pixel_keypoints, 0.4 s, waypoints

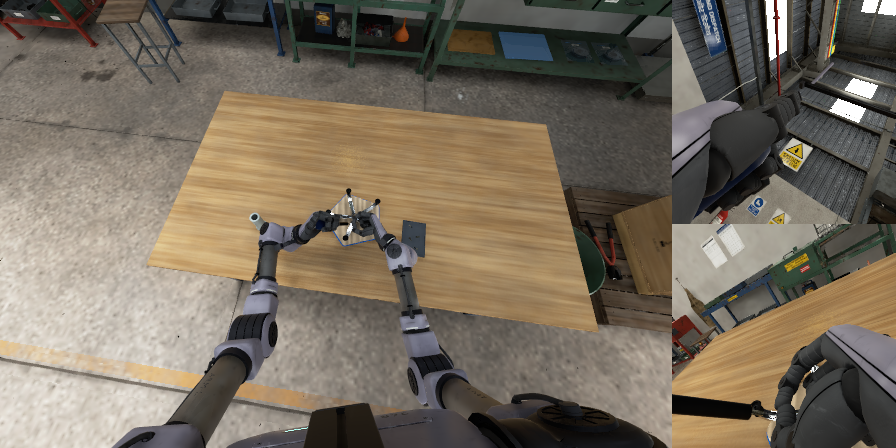R 59 -2 831, -89 -2 45, 21 -91 37, 0, tips 16 42 108, 21 49 109, 5 45 62, -12 43 56, -28 40 50. L 2 28 620, 78 36 -51, -22 93 30, 0, tips 66 -94 79, 22 -45 77, 5 -42 75, -11 -39 73, -28 -45 74. Base. Camera 890, 0 -36 -93

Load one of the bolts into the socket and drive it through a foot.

R555498489t500499499i500502499m500499506r500499505l500499504 L468469508501490525502479531t498499500i500499497m500499495r500498496l500500499 B500500500
